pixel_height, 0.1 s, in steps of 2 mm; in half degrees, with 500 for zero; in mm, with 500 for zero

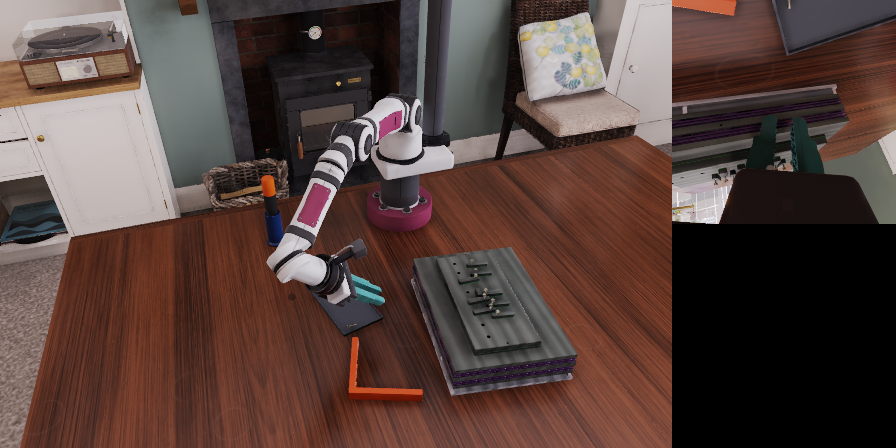R 40 741 774, 60 70 38, -22 -30 93, 12. Camera 1604, -3 59 81, 100 5 0

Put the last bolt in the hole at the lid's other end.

R357304416484507480500
